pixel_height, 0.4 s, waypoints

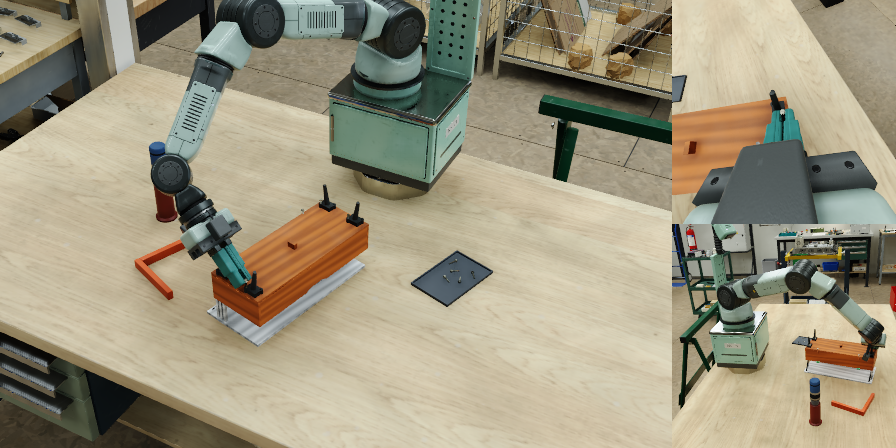R -172 1099 1280, 55 67 -50, -66 -2 -75, 6. Camera 1239, 0 61 80, 100 0 0

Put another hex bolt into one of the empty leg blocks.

R238277141500500500494
